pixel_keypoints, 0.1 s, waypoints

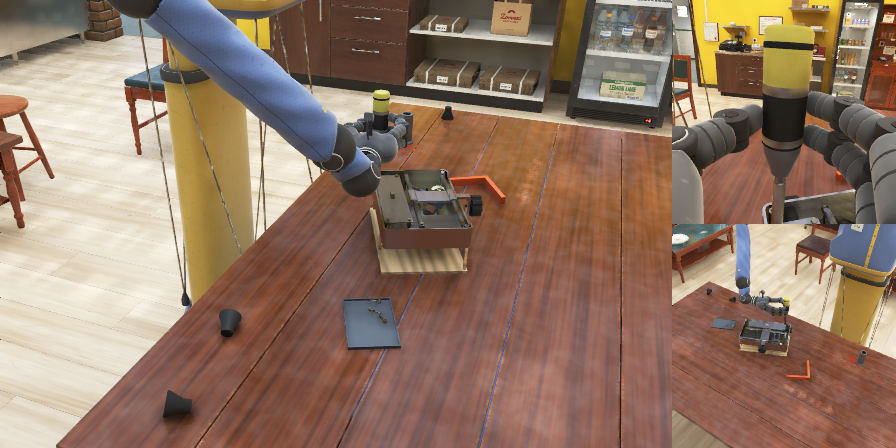R 99 -225 1469, 20 -52 83, 98 11 -17, 31, tips 0 -27 177, 15 26 178, -15 26 178. Base. Camera 757, 1 -87 -48

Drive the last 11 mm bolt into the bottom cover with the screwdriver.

R534385501534352501550354502t500521492i500483494m500483494 B500500500
